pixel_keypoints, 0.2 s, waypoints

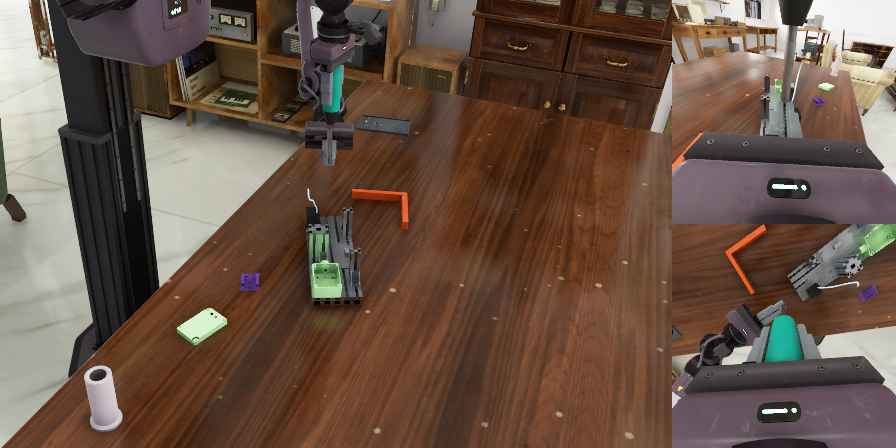R -9 -267 1476, -4 84 54, -43 47 -77, 36. L -16 -143 1568, -1 64 -77, -100 -4 -2, 2. Base. Camera 873, 4 -84 -54

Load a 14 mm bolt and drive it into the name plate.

R497224501500303498490314503 L492359499488402499495402499 B500500500
